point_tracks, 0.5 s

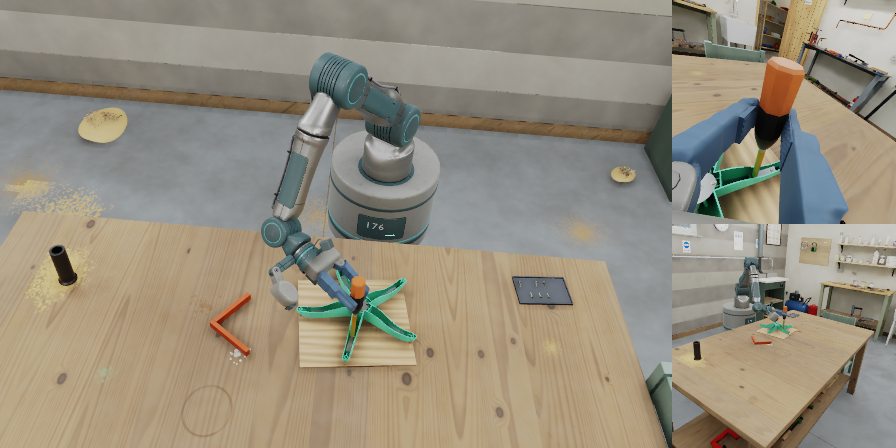R 39 183 1402, 69 67 -28, -69 48 -54, 31. Base. Camera 1283, 6 -71 -70
0: (316.5, 266.3, 1.435)
1: (359.3, 296.4, 1.416)
2: (344.3, 308.6, 1.388)
base: (0.000, 0.000, 0.000)

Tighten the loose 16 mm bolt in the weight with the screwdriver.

0: (316.2, 267.3, 1.437)
1: (357.6, 298.3, 1.415)
2: (345.3, 308.4, 1.393)
